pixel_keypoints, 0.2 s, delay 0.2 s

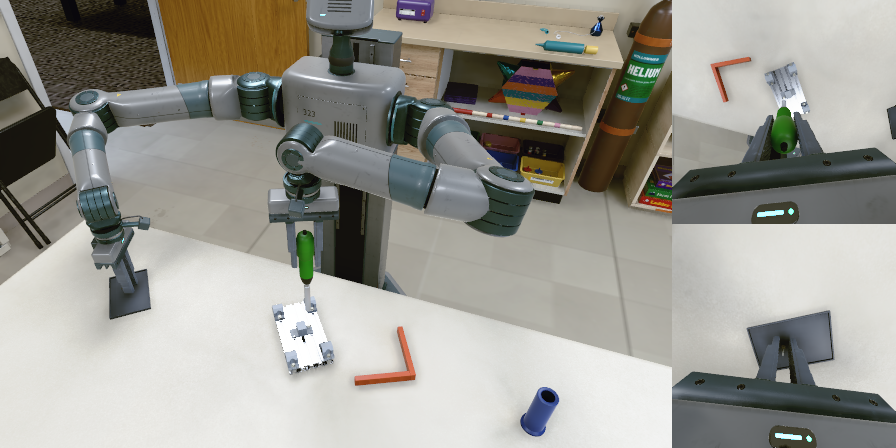R -534 158 1190, 0 78 63, 1 63 -78, 17. L -62 73 947, -1 78 63, -100 5 -8, 36. Base. Camera 889, 1 -78 -63

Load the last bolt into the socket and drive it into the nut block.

R280535497296578497291594497 L467482499458551500481550499 B500500500
